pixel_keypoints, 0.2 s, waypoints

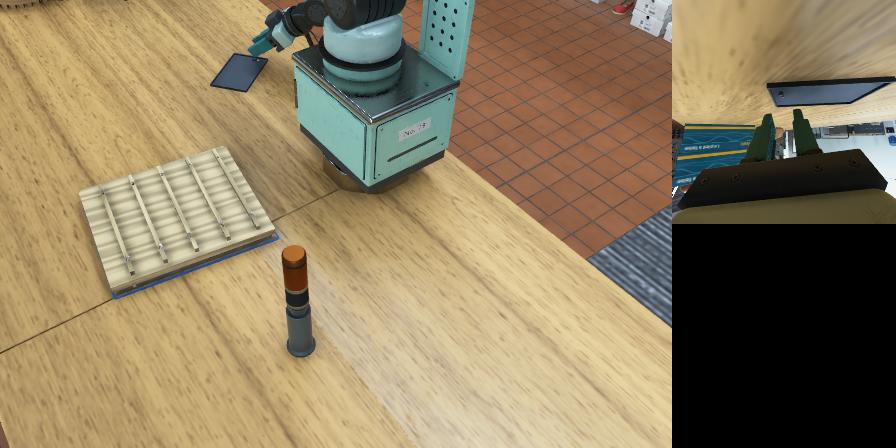R -198 -445 1609, -75 24 62, -23 78 -58, 27. Camera 912, -1 -69 -73

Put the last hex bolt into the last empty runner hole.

R454206503423228503418246503
